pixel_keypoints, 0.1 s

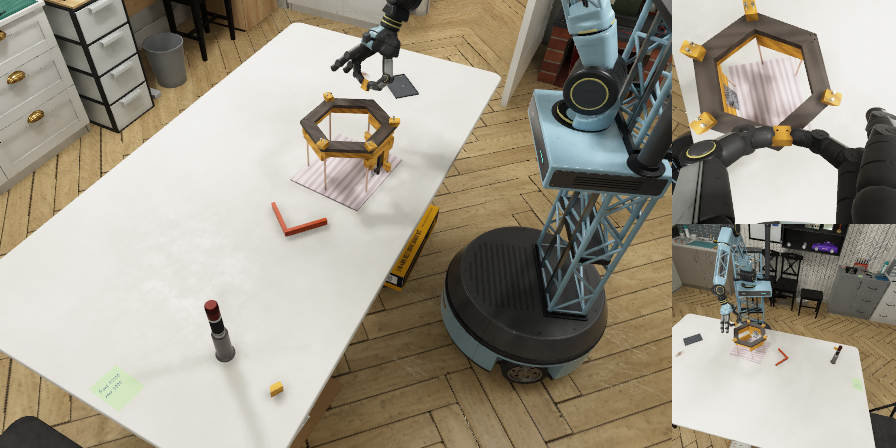R 88 -426 1614, -38 81 45, -67 -57 47, 15, tips 0 -23 158, 30 111 168, 0 16 160, -30 110 167. Base. Camera 1154, 0 -68 -73

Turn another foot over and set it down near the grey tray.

R548232507531289499526284495t500502499i500501499m500497499r500500500 B500500500
